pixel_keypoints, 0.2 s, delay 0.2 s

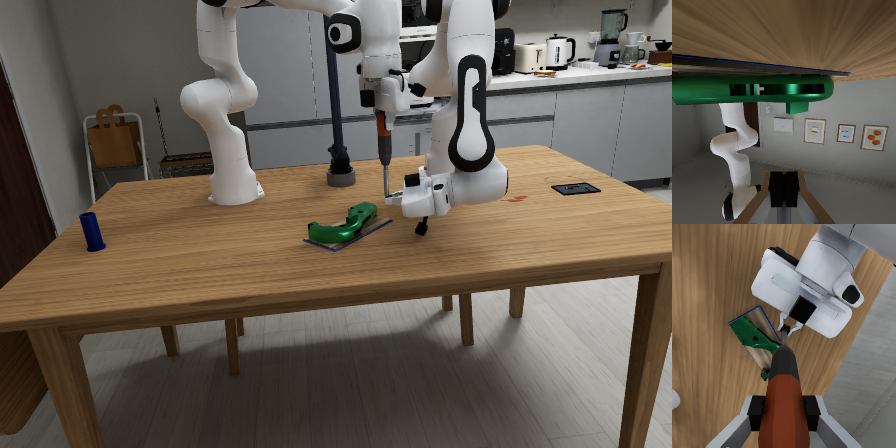R 116 -242 1155, 8 92 38, 34 34 -88, 30. L 138 -63 1227, -96 13 23, -17 38 -91, 2. Camera 519, -7 -92 -38

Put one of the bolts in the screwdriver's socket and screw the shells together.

R545268498545345487549347510 L600450500552462503553460497
